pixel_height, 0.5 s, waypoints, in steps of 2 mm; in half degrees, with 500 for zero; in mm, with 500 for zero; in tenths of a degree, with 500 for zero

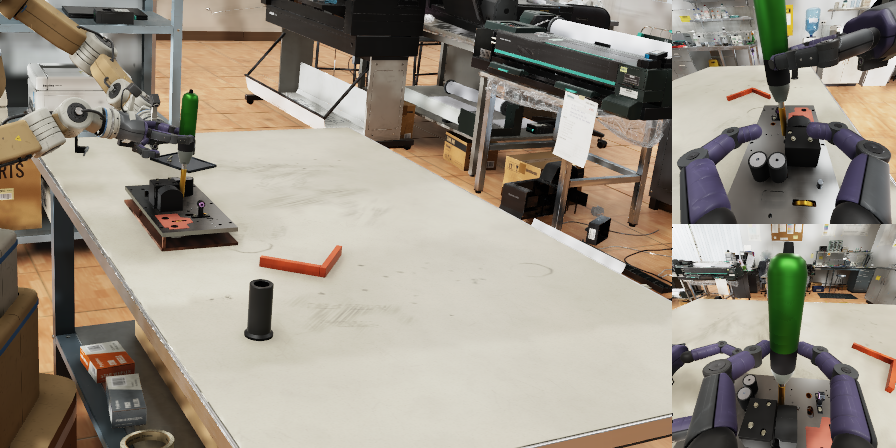R -275 503 1936, 85 20 48, 49 3 -87, 27, tips 0 -22 145, 0 21 146. L -307 563 1993, 48 18 -86, -87 -1 -49, 47, tips 0 32 130, 0 -31 131. Base. Camera 1457, 3 33 94, 100 -8 0

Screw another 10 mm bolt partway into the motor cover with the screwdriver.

R182137474500500499485t500529486i500461479 L171154447500500500499t500500500i500500500
